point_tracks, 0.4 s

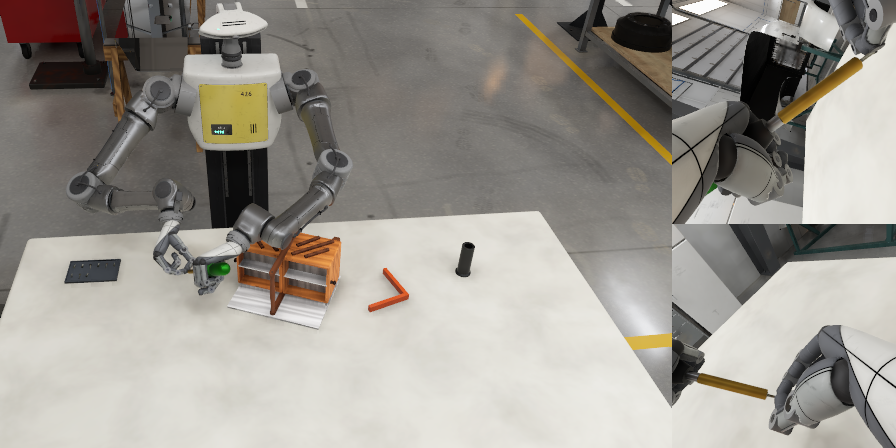R -400 127 1761, 67 74 -6, -71 60 -37, 0, tips 19 45 122, 20 56 124, 7 47 75, -11 44 66. L -324 184 1643, -7 99 -11, 85 12 52, 0, tips 22 -64 115, 22 -41 73, 6 -39 73, -10 -36 67. Base. Camera 1333, 5 -80 -60
0: (157.1, 237.1, 1.768)
1: (189.0, 268.0, 1.765)
2: (183.1, 272.7, 1.757)
3: (0.019, 0.045, 0.122)
4: (0.020, 0.056, 0.124)
5: (0.007, 0.047, 0.075)
6: (-0.011, 0.044, 0.066)
10: (209.9, 248.6, 1.657)
11: (209.4, 296.5, 1.648)
12: (201.8, 296.0, 1.638)
13: (0.022, -0.064, 0.115)
14: (0.022, -0.041, 0.073)
15: (0.006, -0.039, 0.073)
16: (-0.010, -0.036, 0.067)
base: (0.000, 0.000, 0.000)

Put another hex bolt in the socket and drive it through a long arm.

0: (156.3, 237.3, 1.773)
1: (188.2, 268.2, 1.769)
2: (182.3, 272.8, 1.762)
3: (0.019, 0.044, 0.122)
4: (0.020, 0.057, 0.124)
5: (0.007, 0.047, 0.077)
6: (-0.011, 0.044, 0.068)
10: (211.9, 248.2, 1.649)
11: (211.5, 296.3, 1.641)
12: (203.9, 295.9, 1.630)
13: (0.025, -0.071, 0.110)
14: (0.022, -0.049, 0.060)
15: (0.005, -0.048, 0.062)
16: (-0.011, -0.046, 0.058)
